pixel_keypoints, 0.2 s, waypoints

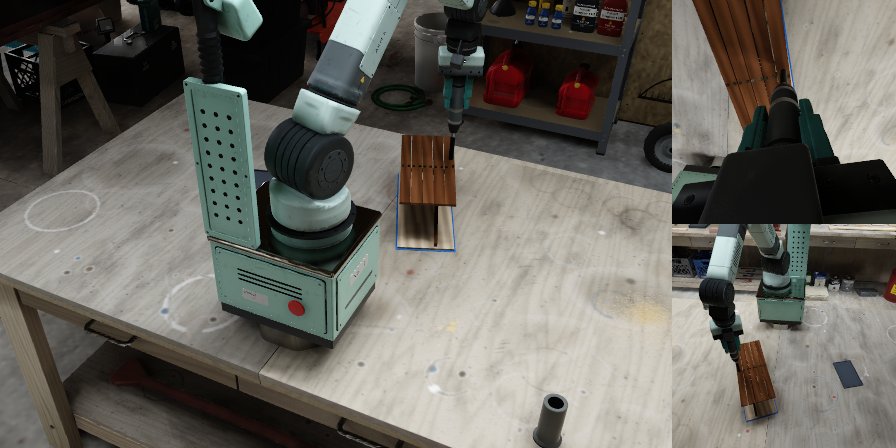R 271 -274 1605, 1 81 59, 100 4 -6, 31. Camera 1003, -1 -81 -58

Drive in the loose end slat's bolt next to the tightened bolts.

R624240500609316499628316500
